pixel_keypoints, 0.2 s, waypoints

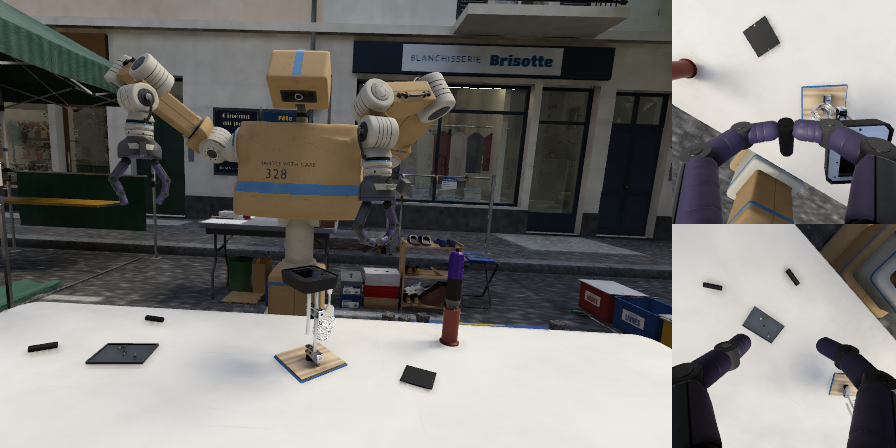R -473 -61 827, -4 99 14, 79 -5 61, 59, tips 0 -38 146, 0 37 146. L 86 47 712, 1 100 7, -80 5 -60, 9, tips 0 14 129, 0 -11 130. Base. Camera 409, 4 -99 -14

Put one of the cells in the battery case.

R304386500285461497325461503t500500500i500500500 L539447500536532504543531496t500496498i500507497 B500451500
